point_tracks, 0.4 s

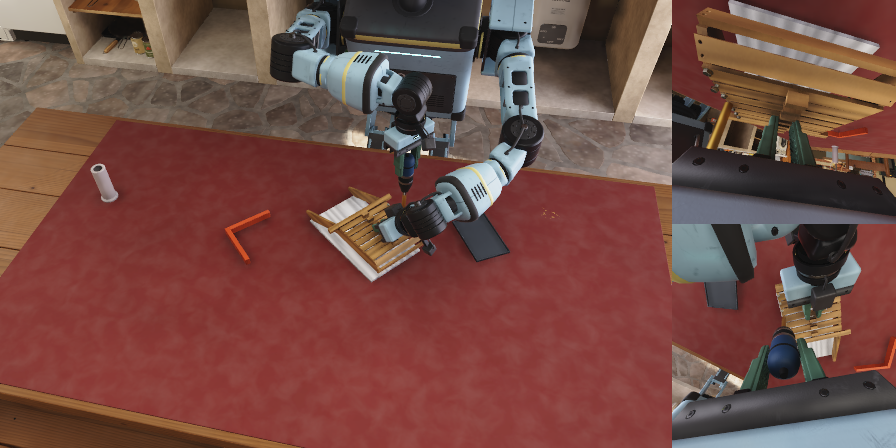R 167 -136 1448, 3 67 74, -80 46 -39, 36. L 113 4 1535, -42 6 91, -79 46 -40, 17. Base. Camera 1241, -3 -67 -74
0: (408.6, 125.8, 1.360)
1: (414.4, 160.9, 1.459)
2: (396.4, 170.8, 1.437)
10: (404.9, 221.3, 1.426)
11: (374.4, 227.8, 1.528)
12: (385.6, 221.0, 1.542)
base: (0.000, 0.000, 0.000)

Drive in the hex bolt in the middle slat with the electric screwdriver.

0: (408.9, 128.8, 1.365)
1: (413.2, 164.4, 1.462)
2: (398.5, 172.6, 1.444)
10: (404.7, 223.1, 1.431)
11: (375.9, 229.3, 1.535)
12: (384.9, 223.7, 1.546)
